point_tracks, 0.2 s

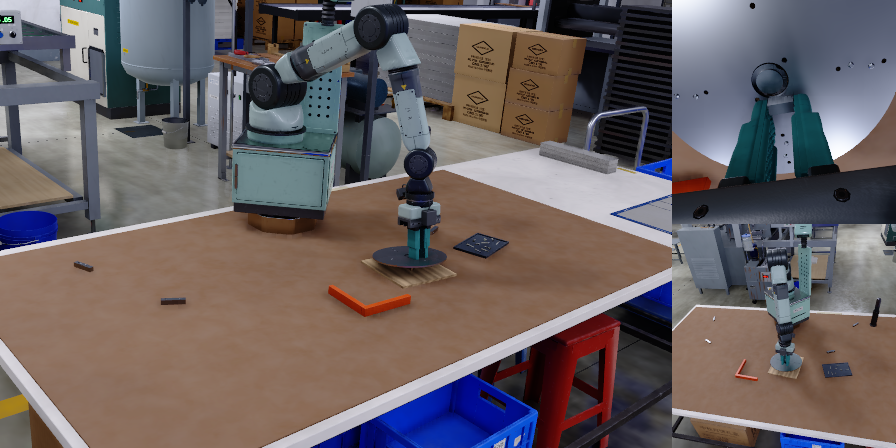R 200 71 1835, 0 97 24, 83 -14 54, 18. Camera 739, 7 -94 -35
0: (418.5, 203.9, 1.806)
1: (411.4, 253.3, 1.824)
2: (423.3, 250.9, 1.845)

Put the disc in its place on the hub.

0: (418.8, 203.6, 1.804)
1: (414.3, 252.4, 1.828)
2: (420.7, 251.1, 1.839)
